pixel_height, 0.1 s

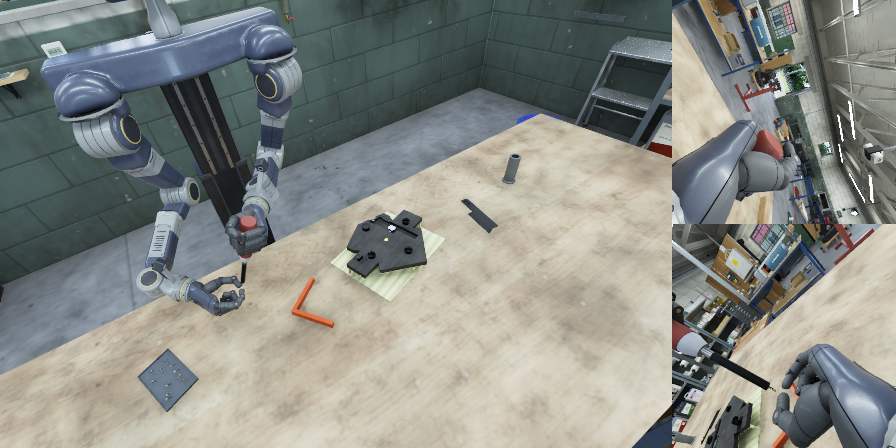R -320 662 497, 88 14 45, 42 19 -89, 0, tips 17 36 106, 19 57 108, 7 44 69, -10 41 64, -21 40 56. L -280 435 442, -57 -30 -77, -75 -19 63, 0, tips 36 -63 103, 20 -34 73, 5 -34 73, -9 -29 69, -20 -28 67. Base. Camera 829, -8 68 73, 99 12 0

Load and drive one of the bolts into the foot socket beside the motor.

R242288163499500500501t500499500i500502500m499500502r500500502l500500502 L223238399500500500501t498490493i501492481m499490479r498487480l498489479 B500500500
